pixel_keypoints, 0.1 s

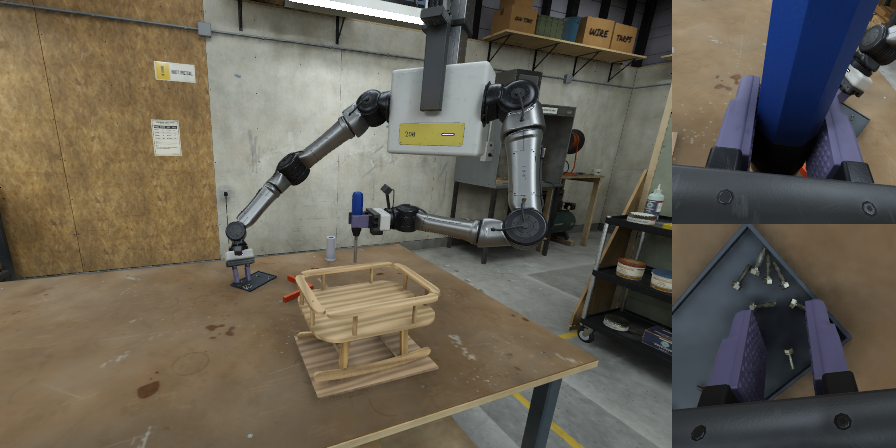R -342 200 1156, 17 98 -13, -89 9 -46, 29. L 56 -13 983, -98 2 -18, -18 -25 95, 32. Base. Camera 519, 3 -97 -25

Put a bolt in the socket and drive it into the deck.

R402534501412580499401583503 L553491500515489494519494506
